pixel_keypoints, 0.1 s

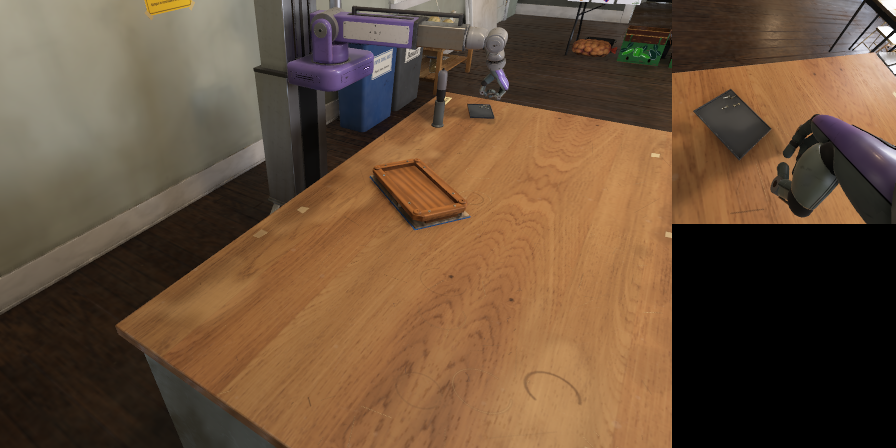R 574 -482 1695, -40 65 65, 92 28 29, 0, tips 17 36 104, 19 60 104, 6 36 87, -8 32 78, -18 32 71. Base. Camera 698, -2 -82 -58

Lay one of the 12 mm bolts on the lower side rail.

R665263523646305518649307520t500500499i500500500m500500500r500500500l501501501 B500500500
